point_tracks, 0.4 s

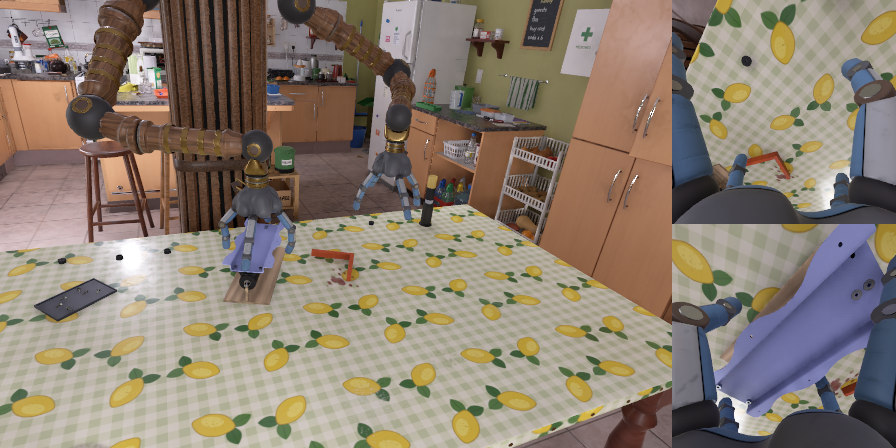R -218 61 1160, -6 91 42, 100 8 -1, 153, tips 0 -88 179, 147 0 157, 0 85 179, -147 0 157. L 172 -69 1385, -7 90 42, 95 -7 30, 195, tips 0 110 179, 145 0 158, 0 -110 179, -146 0 158. Base. Camera 1394, 6 -91 -42
0: (256.4, 205.1, 1.111)
1: (226.3, 242.4, 1.161)
2: (287.8, 247.1, 1.160)
3: (0.000, -0.088, 0.179)
4: (0.147, 0.000, 0.157)
5: (0.000, 0.085, 0.179)
6: (-0.147, 0.000, 0.157)
10: (391.0, 167.8, 1.334)
11: (415.3, 200.5, 1.418)
12: (356.3, 204.1, 1.352)
13: (0.000, 0.110, 0.179)
14: (0.145, 0.000, 0.158)
15: (0.000, -0.110, 0.179)
16: (-0.146, 0.000, 0.158)
base: (0.000, 0.000, 0.000)

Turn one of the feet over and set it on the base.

0: (256.4, 205.1, 1.111)
1: (226.8, 242.5, 1.161)
2: (287.3, 247.1, 1.160)
3: (0.000, -0.085, 0.179)
4: (0.146, 0.000, 0.158)
10: (390.1, 168.3, 1.340)
11: (414.3, 200.9, 1.424)
12: (355.6, 204.5, 1.358)
13: (0.000, 0.109, 0.179)
15: (0.000, -0.109, 0.179)
16: (-0.146, 0.000, 0.157)
